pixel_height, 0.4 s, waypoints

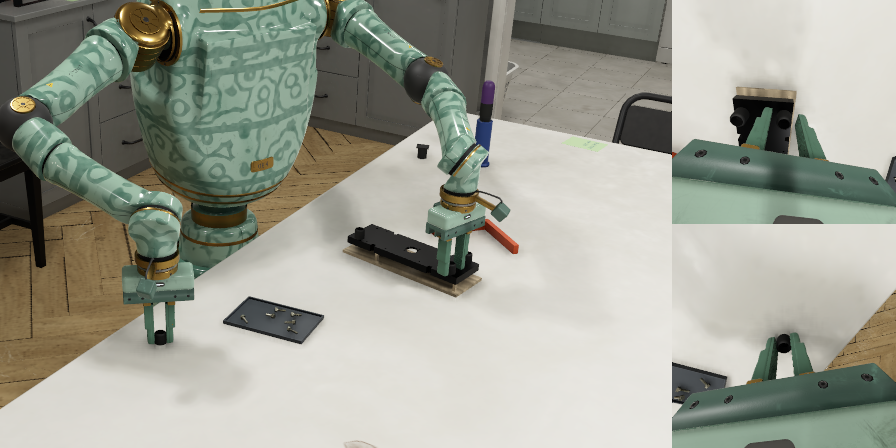R -250 836 1341, 0 100 0, -98 0 -20, 19. L 250 800 1563, 0 100 0, -74 0 -67, 34. Base. Camera 851, 2 42 91, 100 -5 0

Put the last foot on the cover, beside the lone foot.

R159330023500500500481 L451261057500500500501
